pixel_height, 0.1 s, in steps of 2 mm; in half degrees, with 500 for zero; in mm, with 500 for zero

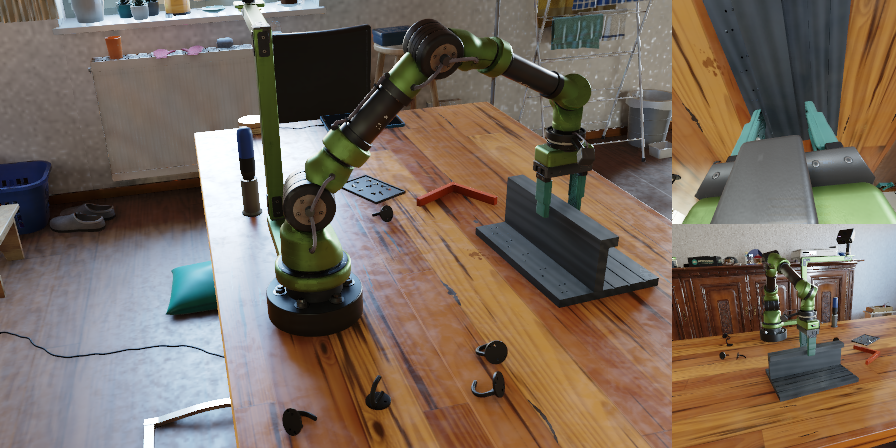R 400 572 1219, 1 100 -1, 95 0 31, 58. Camera 1447, -2 44 90, 100 4 0

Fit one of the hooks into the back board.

R557197449501506500500
